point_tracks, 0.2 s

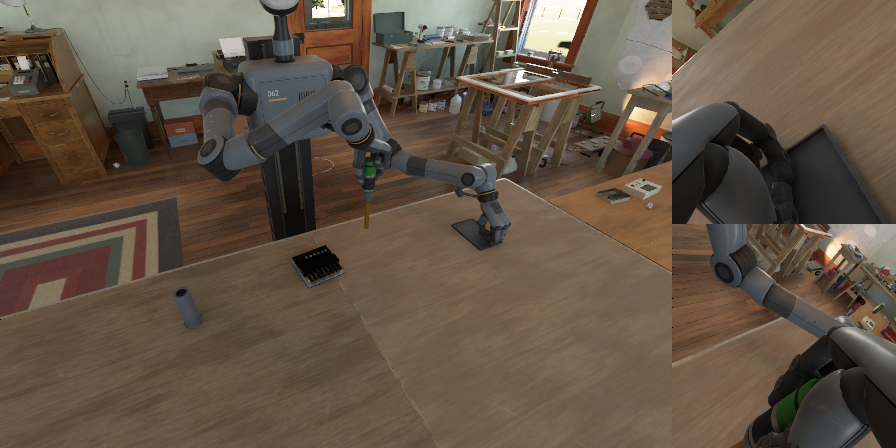R 88 -128 868, 0 78 63, 71 -44 55, 25, tips 17 18 124, 24 58 125, 6 61 124, -14 43 56. L 510 55 1108, 2 80 60, -43 -54 73, 0, tips 17 -38 107, 24 -51 109, 6 -44 72, -13 -41 64. Base. Camera 722, -2 -80 -60
0: (371.1, 131.2, 0.793)
1: (362.4, 177.6, 0.856)
2: (373.7, 171.4, 0.881)
3: (0.017, 0.018, 0.124)
4: (0.024, 0.058, 0.125)
5: (0.006, 0.061, 0.124)
6: (-0.014, 0.043, 0.056)
10: (496.2, 210.0, 1.036)
11: (484.1, 237.6, 1.116)
12: (488.6, 241.0, 1.101)
13: (0.017, -0.038, 0.107)
14: (0.024, -0.051, 0.109)
15: (0.006, -0.044, 0.072)
16: (-0.013, -0.041, 0.064)
base: (0.000, 0.000, 0.000)

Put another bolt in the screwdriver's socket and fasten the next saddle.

0: (371.0, 130.6, 0.793)
1: (364.2, 176.1, 0.859)
2: (371.8, 171.9, 0.876)
3: (0.018, 0.047, 0.116)
4: (0.024, 0.047, 0.122)
5: (0.006, 0.043, 0.114)
6: (-0.013, 0.043, 0.056)
10: (496.2, 209.8, 1.036)
11: (484.0, 237.5, 1.116)
12: (488.6, 240.9, 1.101)
13: (0.018, -0.041, 0.106)
14: (0.024, -0.048, 0.107)
15: (0.006, -0.044, 0.069)
16: (-0.013, -0.041, 0.061)
